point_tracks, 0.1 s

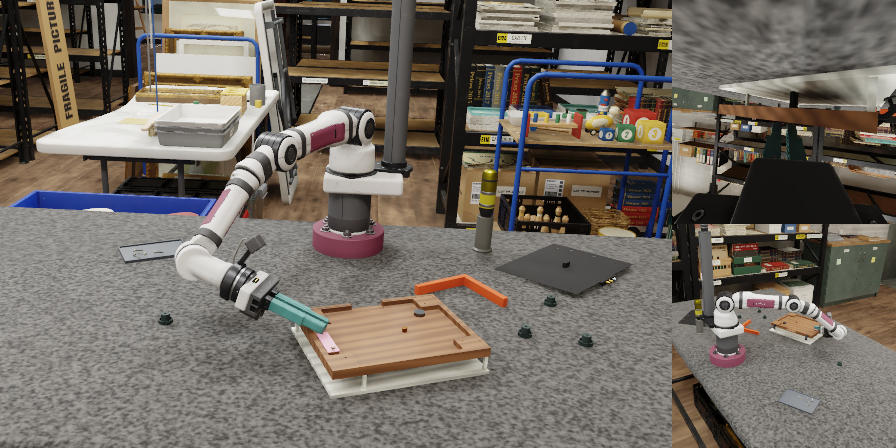R -27 166 1183, 89 42 -16, 31 -31 90, 6. Camera 608, 4 -94 -33
0: (255.3, 291.3, 1.201)
1: (315.9, 326.5, 1.171)
2: (321.0, 319.6, 1.194)

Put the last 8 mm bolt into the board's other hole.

0: (255.3, 291.8, 1.202)
1: (316.5, 326.2, 1.174)
2: (320.4, 320.9, 1.192)
